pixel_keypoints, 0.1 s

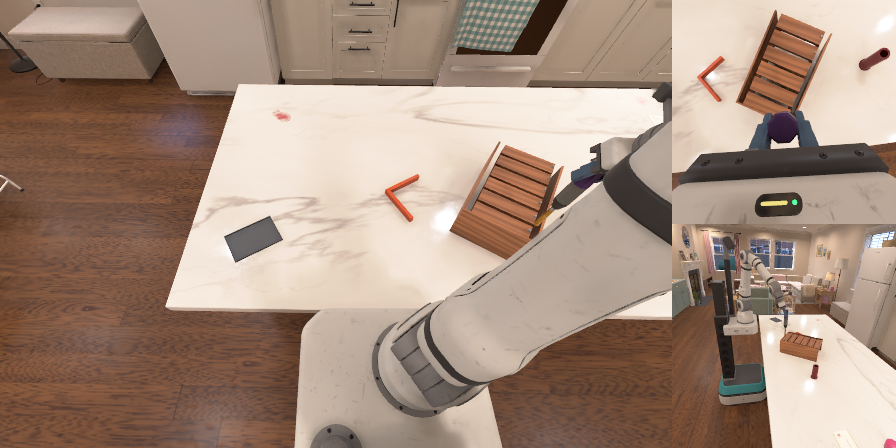R 495 -95 573, 4 14 99, 100 8 -5, 30. Base. Head 0 58. Camera 759, 0 -53 -85

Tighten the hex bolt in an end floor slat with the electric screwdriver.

R806401518741433513751434516 B500500500
